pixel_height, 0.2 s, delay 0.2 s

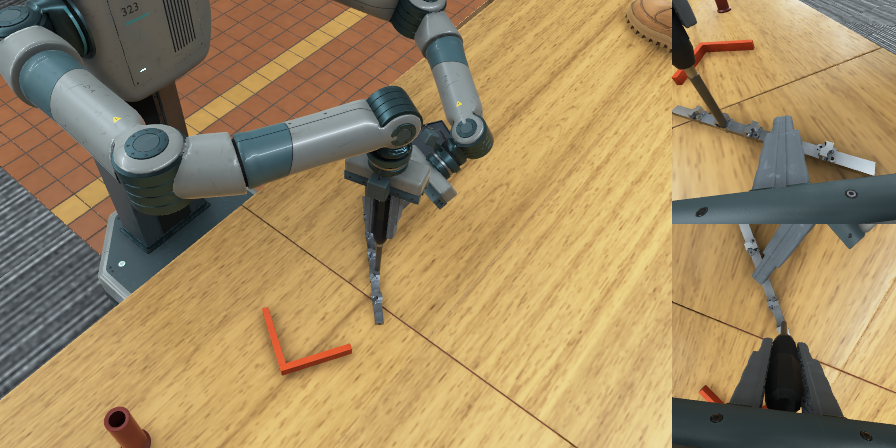R 85 860 660, 0 100 1, 90 0 -43, 28. L 79 976 756, -74 53 -42, -50 -1 87, 0. Base. Camera 1020, 0 79 61, 100 0 0

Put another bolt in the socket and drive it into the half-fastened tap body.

R380228151500500500491 B500500500
